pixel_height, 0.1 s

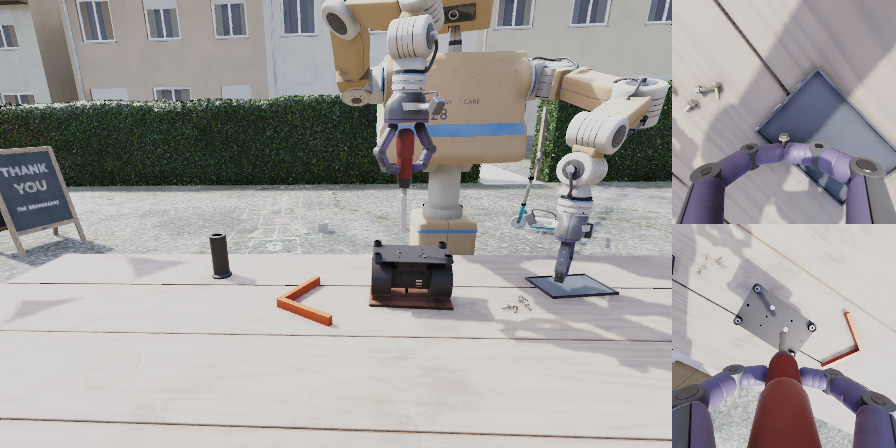R 128 105 678, -2 100 1, -90 -1 -43, 23, tips 0 -21 130, 0 19 130. L 468 338 684, -5 100 -5, 63 7 77, 0, tips 0 8 127, 0 -7 128. Base. Camera 366, -1 28 96, 100 2 0

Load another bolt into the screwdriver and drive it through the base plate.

R409169269502505492485t500515491i500478488 L557276038501496505500t500491494i500516489
